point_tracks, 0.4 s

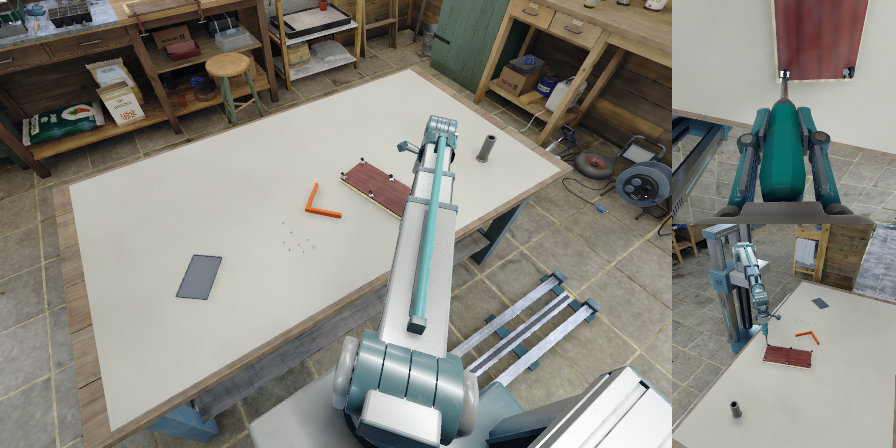R 255 -104 1019, -5 59 81, 67 -58 46, 28. Base. Camera 902, 0 -61 -79
0: (427.1, 161.4, 0.922)
1: (412.0, 193.9, 1.008)
2: (420.6, 185.8, 1.030)
base: (0.000, 0.000, 0.000)

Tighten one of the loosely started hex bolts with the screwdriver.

0: (426.3, 160.8, 0.922)
1: (413.8, 190.9, 1.015)
2: (417.4, 187.5, 1.024)
